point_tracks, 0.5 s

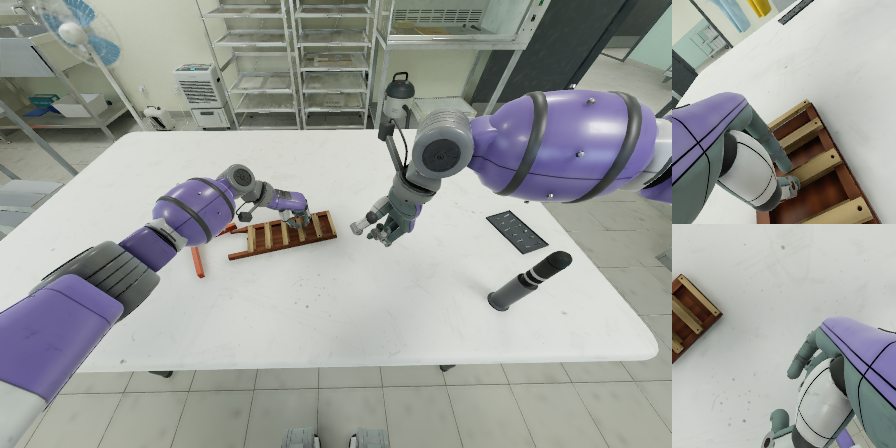R 49 27 443, -71 62 34, 56 20 80, 22, tips 17 21 106, 17 72 107, 7 44 74, -10 40 66. L -107 1 672, 11 60 79, -95 30 -10, 0, tips 16 -37 123, 16 -59 124, 6 -44 68, -10 -42 61. Base. Head 0 50. Camera 1307, 0 -64 -77
0: (409.8, 196.8, 0.402)
1: (354.8, 235.2, 0.426)
2: (364.9, 238.4, 0.460)
3: (0.017, 0.021, 0.106)
4: (0.017, 0.072, 0.107)
5: (0.007, 0.044, 0.074)
6: (-0.010, 0.040, 0.066)
10: (288.3, 195.4, 0.577)
11: (296.0, 224.4, 0.671)
12: (302.4, 222.4, 0.673)
13: (0.016, -0.037, 0.123)
14: (0.016, -0.059, 0.124)
15: (0.006, -0.044, 0.068)
16: (-0.010, -0.042, 0.061)
base: (0.000, 0.000, 0.000)
head: (0.000, 0.873)

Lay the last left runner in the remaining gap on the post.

0: (409.8, 196.8, 0.402)
1: (354.7, 235.2, 0.426)
2: (364.9, 238.4, 0.460)
4: (0.016, 0.073, 0.108)
6: (-0.010, 0.041, 0.065)
10: (288.2, 195.8, 0.578)
11: (293.4, 225.5, 0.671)
12: (304.7, 222.0, 0.675)
13: (0.014, -0.024, 0.125)
14: (0.015, -0.068, 0.125)
15: (0.006, -0.044, 0.072)
16: (-0.010, -0.041, 0.066)
